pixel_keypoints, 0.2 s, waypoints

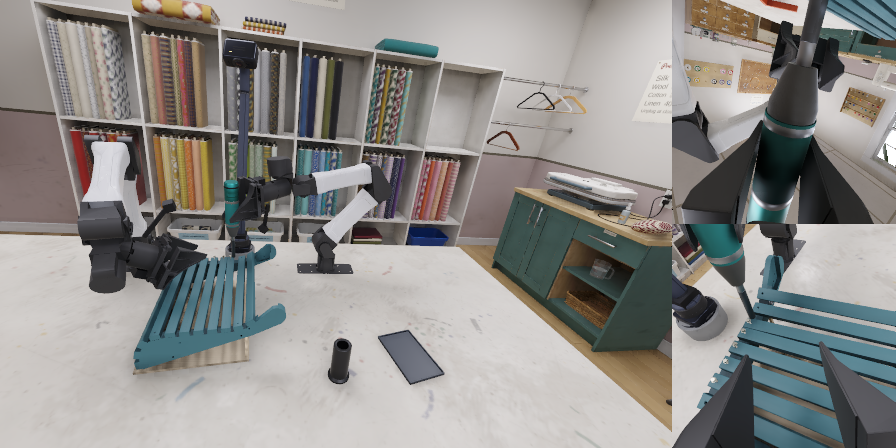R -350 68 764, 61 32 73, 66 30 -69, 62. L -295 -18 838, -70 31 -64, 71 37 -60, 37. Camera 556, 11 -92 -37

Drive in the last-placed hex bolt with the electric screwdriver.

R312518500356530500367547500 L430471499398494504390485497
